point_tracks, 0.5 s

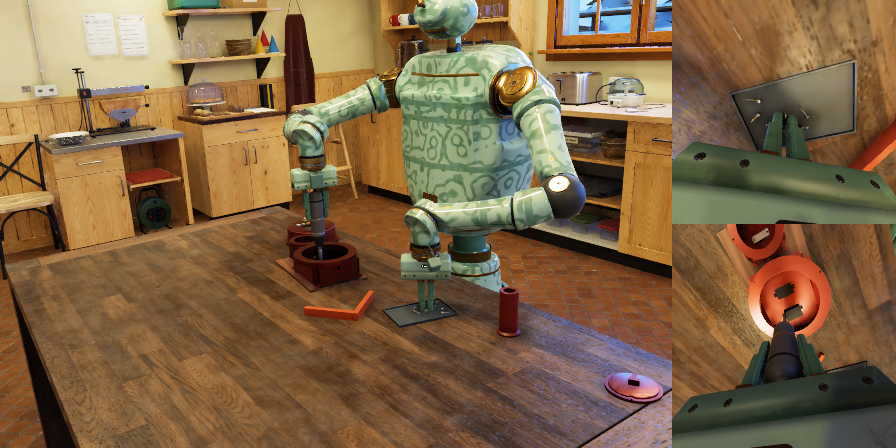R -50 -26 1579, 7 95 30, 97 -14 21, 36. L 210 189 1416, 6 96 29, -99 1 16, 7. Base. Camera 615, -6 -96 -29
0: (312.1, 167.4, 1.543)
1: (305.4, 214.2, 1.573)
2: (326.3, 211.4, 1.585)
10: (424.5, 255.7, 1.381)
11: (419.5, 304.2, 1.418)
12: (431.3, 304.3, 1.414)
base: (0.000, 0.000, 0.000)

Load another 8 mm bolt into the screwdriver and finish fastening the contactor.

0: (311.9, 168.4, 1.545)
1: (307.1, 214.9, 1.575)
2: (324.3, 212.5, 1.585)
10: (424.4, 256.7, 1.382)
11: (419.2, 305.1, 1.419)
12: (431.7, 305.2, 1.414)
